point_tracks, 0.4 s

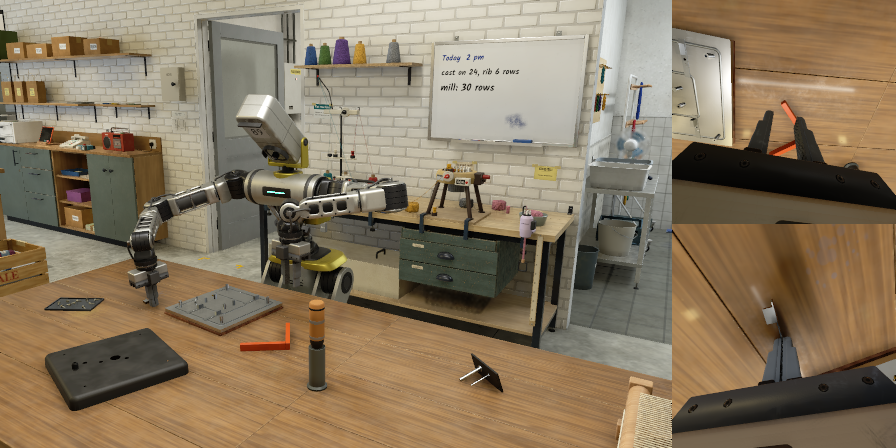R -584 251 1723, 7 95 31, 70 -27 66, 1. L -129 165 1546, -1 97 23, 77 15 -62, 30. Base. Camera 666, 0 -97 -24
0: (146.1, 266.6, 1.686)
1: (149.9, 302.4, 1.716)
2: (155.8, 300.0, 1.730)
10: (289.6, 240.1, 1.519)
11: (296.5, 282.3, 1.531)
12: (284.1, 278.5, 1.562)
base: (0.000, 0.000, 0.000)

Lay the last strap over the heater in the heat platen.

0: (147.0, 253.5, 1.674)
1: (150.9, 290.0, 1.701)
2: (156.6, 287.8, 1.716)
10: (289.1, 239.5, 1.521)
11: (295.1, 282.1, 1.529)
12: (283.6, 278.1, 1.563)
